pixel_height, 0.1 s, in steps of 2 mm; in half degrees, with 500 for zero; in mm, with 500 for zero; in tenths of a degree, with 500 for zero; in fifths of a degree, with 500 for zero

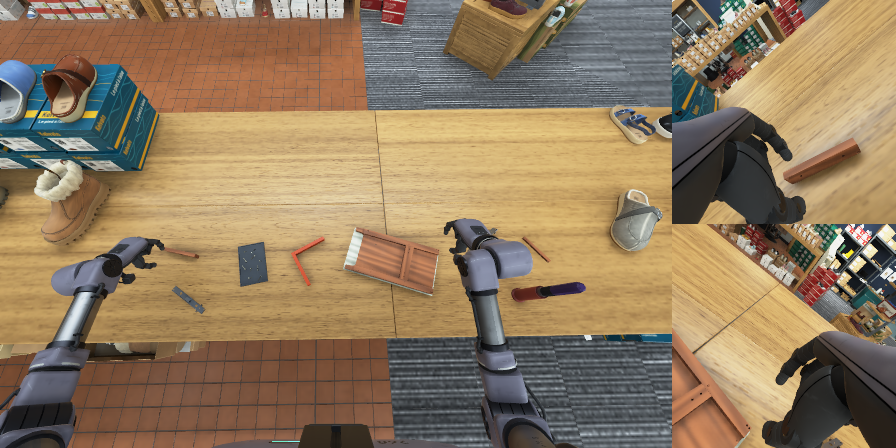R 350 714 224, -1 100 0, 0 0 100, 26, tips 15 18 124, 23 75 126, 5 44 74, -11 40 66, -27 38 59. L -597 794 196, 0 100 0, -7 0 -100, 26, tips 15 -19 124, 23 -75 126, 5 -44 74, -11 -40 66, -27 -38 59. Base. Head 0 69. Camera 1645, 0 93 36, 100 0 0

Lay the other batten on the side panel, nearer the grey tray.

R450239466500500500499t500501500i499500500m500500499r500500500 L156255424500500500501t500500500i500501500m500500499r500500500l500500500
